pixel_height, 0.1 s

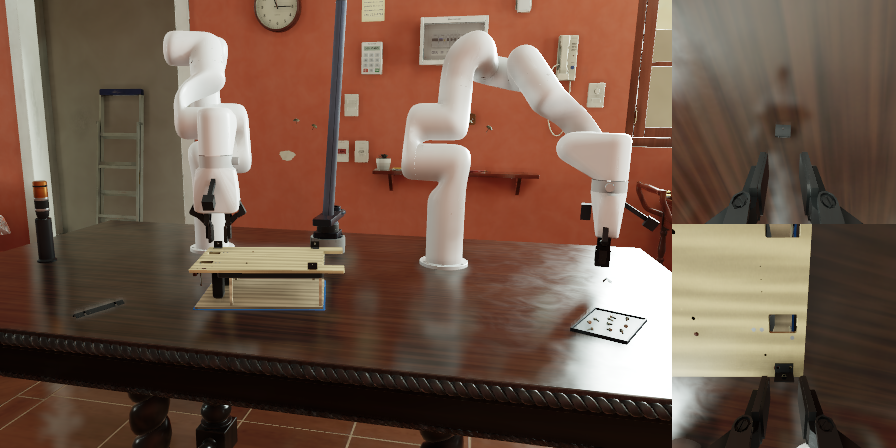R -272 267 1263, 0 100 0, -100 0 -1, 29. L 631 319 1268, 0 100 0, -42 0 -91, 32. Camera 386, 0 19 98, 100 -1 0

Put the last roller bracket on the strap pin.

R218224133500500500500
